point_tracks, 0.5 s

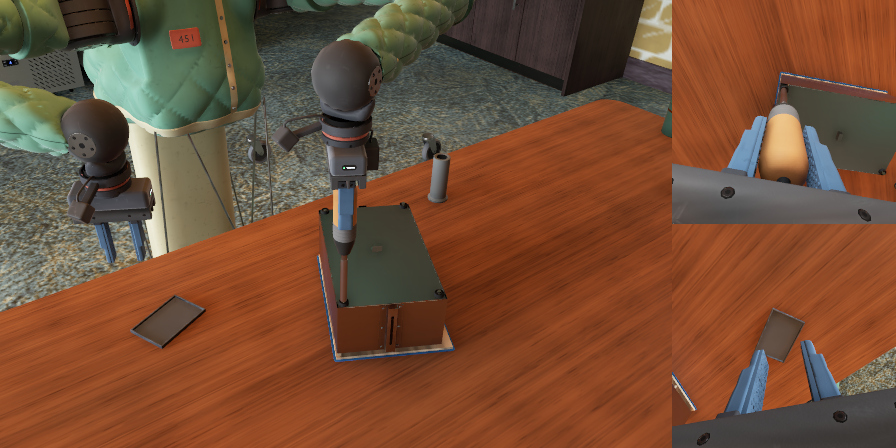R -327 44 961, 0 82 58, -99 6 -8, 34. L 12 -16 897, -1 82 57, -8 -57 82, 35. Camera 791, 0 -82 -57
0: (108.2, 185.6, 0.891)
1: (142.5, 250.1, 0.963)
2: (107.0, 252.4, 0.958)
10: (344.4, 137.4, 0.829)
11: (341.5, 201.6, 0.920)
12: (344.8, 222.6, 0.875)

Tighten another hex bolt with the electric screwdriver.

0: (108.2, 185.9, 0.891)
1: (142.5, 250.3, 0.963)
2: (107.0, 252.6, 0.958)
10: (346.1, 134.8, 0.833)
11: (343.1, 200.9, 0.920)
12: (345.9, 217.8, 0.883)
